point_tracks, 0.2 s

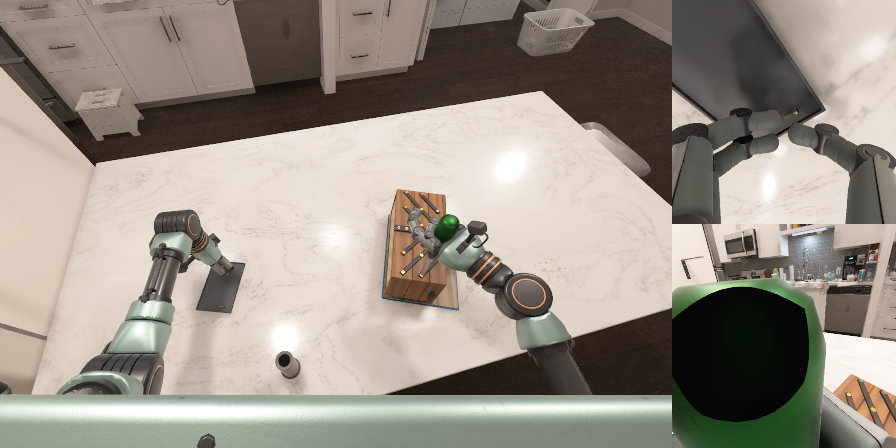R 157 -21 594, -65 -61 45, 76 -53 37, 0, tips 0 6 136, 12 -31 59, -12 -31 60. L -326 116 846, 8 47 88, -71 -59 38, 6, tips 0 12 129, 12 -11 130, -12 -11 131. Base. Head 0 56. Camera 786, 0 -56 -83
0: (462.6, 251.3, 0.540)
1: (409.2, 215.0, 0.590)
2: (415.8, 209.9, 0.598)
3: (0.000, 0.006, 0.136)
4: (0.012, -0.031, 0.059)
5: (-0.012, -0.031, 0.060)
10: (202.2, 246.4, 0.740)
11: (219.3, 260.3, 0.851)
12: (224.5, 266.1, 0.841)
13: (0.000, 0.012, 0.129)
14: (0.012, -0.011, 0.130)
15: (-0.012, -0.011, 0.131)
base: (0.000, 0.000, 0.000)
head: (0.001, 0.977)

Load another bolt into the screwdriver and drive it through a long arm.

0: (462.1, 252.2, 0.542)
1: (409.1, 215.6, 0.592)
2: (415.7, 210.6, 0.600)
3: (0.000, 0.014, 0.133)
4: (0.009, 0.011, 0.020)
5: (-0.009, 0.011, 0.020)
10: (202.3, 246.3, 0.740)
11: (219.4, 260.2, 0.851)
12: (224.6, 266.0, 0.841)
14: (0.012, -0.012, 0.130)
15: (-0.012, -0.012, 0.131)
head: (0.001, 0.979)
